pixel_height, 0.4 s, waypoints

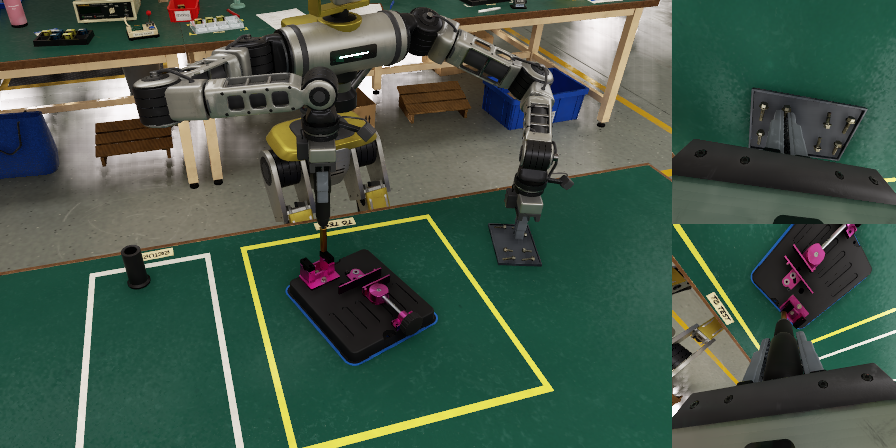R -28 616 936, 0 100 0, 7 0 -100, 34. L 427 826 1074, 1 100 0, -11 0 -99, 4. Base. Camera 841, 0 60 80, 100 0 0

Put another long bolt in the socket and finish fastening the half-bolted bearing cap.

R322192220500500500490 L518232014500500500497 B500500500
